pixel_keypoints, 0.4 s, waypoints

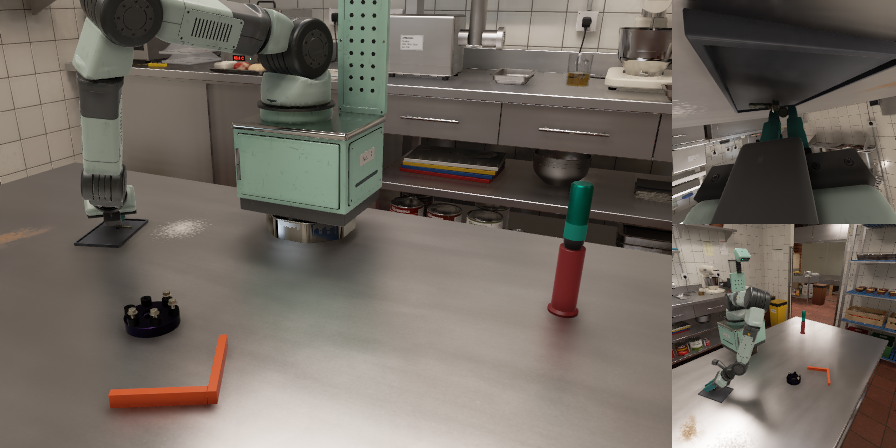R -485 -20 1299, -26 26 93, -95 11 -30, 13. Camera 480, 0 -93 -36

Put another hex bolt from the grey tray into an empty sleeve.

R278421477285465469275467470
